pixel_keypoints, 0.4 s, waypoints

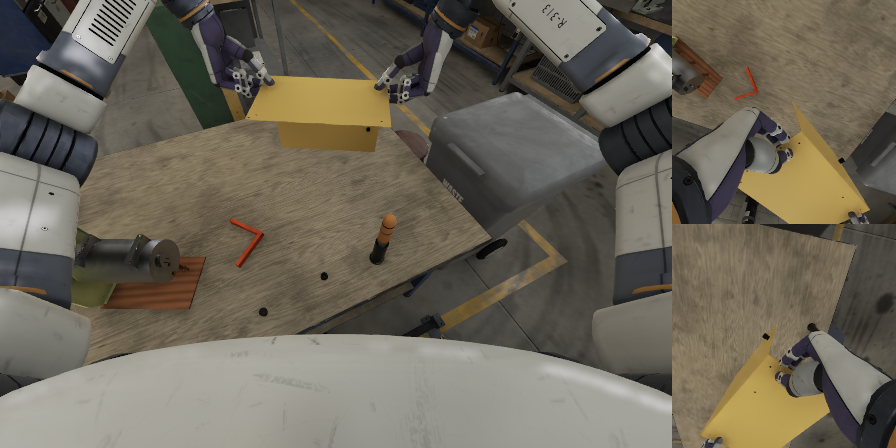R 93 -277 493, -86 20 46, 50 50 71, 0, tips 15 43 123, 22 52 125, 6 52 124, -10 43 56, -22 42 51. L -142 -291 501, 86 32 39, 50 -42 -75, 0, tips 15 -42 123, 23 -52 125, 6 -51 125, -10 -43 56, -22 -42 51. Base. Head 0 58. Camera 718, 0 -53 -85

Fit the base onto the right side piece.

R607248493543289495546303495t501529484i498484493m498475480r500500500l500500500 L367236494431282496428294496t504468483i495521489m499521485r500500500l500500500 B450607512
